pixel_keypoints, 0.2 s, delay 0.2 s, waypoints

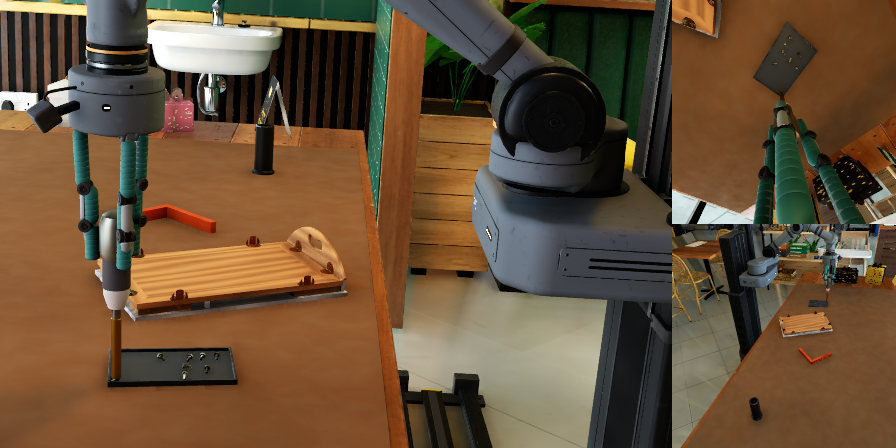R -242 27 1168, -7 95 30, 100 7 0, 37. Base. Camera 528, 6 -96 -28

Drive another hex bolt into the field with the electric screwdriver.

R289361504270515504306520504 B500500500
